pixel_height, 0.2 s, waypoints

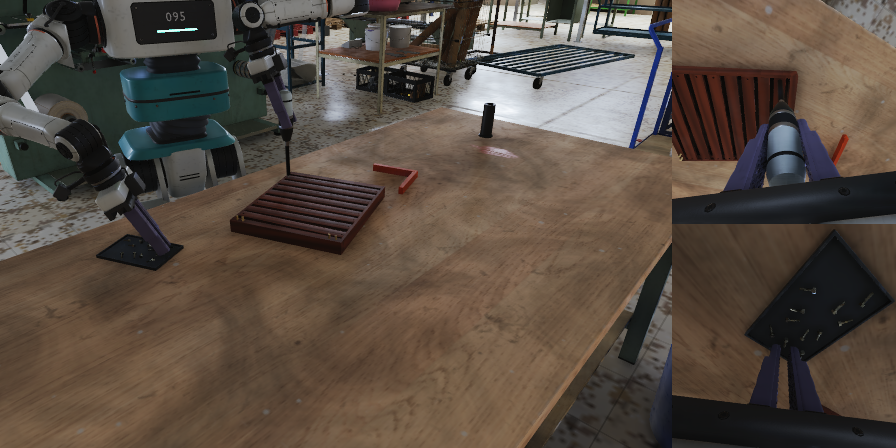R -360 533 899, 41 91 9, -21 0 98, 11. L -120 374 1252, 33 94 -6, 18 0 98, 37. Base. Camera 559, 0 47 88, 100 0 0

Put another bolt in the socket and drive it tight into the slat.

R161247020500500499500 L287120185500500500463 B500500500
